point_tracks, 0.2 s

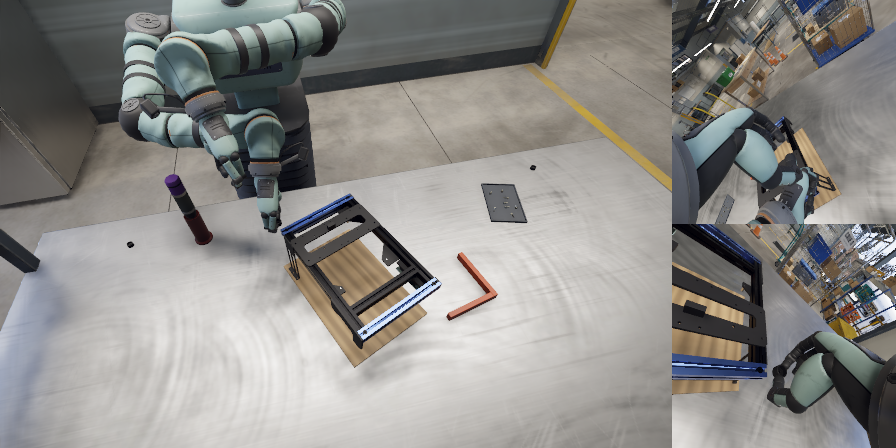R -133 2 763, 3 64 77, -6 77 -63, 5, tips 14 25 90, 15 50 91, 6 37 58. L -186 -75 613, 2 69 72, -63 -55 55, 12, tips 15 -22 91, 14 -57 92, 6 -37 62. Base. Camera 744, -4 -64 -77
0: (265.0, 185.1, 0.670)
1: (276.3, 219.7, 0.771)
2: (274.4, 228.5, 0.755)
3: (0.014, 0.025, 0.090)
4: (0.015, 0.050, 0.091)
5: (0.006, 0.037, 0.058)
10: (211.8, 119.8, 0.527)
11: (226.8, 176.6, 0.622)
12: (234.9, 185.2, 0.605)
13: (0.015, -0.022, 0.091)
14: (0.014, -0.057, 0.092)
15: (0.006, -0.037, 0.062)
base: (0.000, 0.000, 0.000)

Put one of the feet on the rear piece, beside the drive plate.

0: (267.6, 186.5, 0.673)
1: (278.4, 221.3, 0.772)
2: (276.8, 229.1, 0.758)
3: (0.015, 0.026, 0.090)
4: (0.015, 0.048, 0.090)
10: (211.8, 119.8, 0.527)
11: (226.7, 176.6, 0.622)
12: (235.0, 185.2, 0.605)
15: (0.006, -0.036, 0.061)
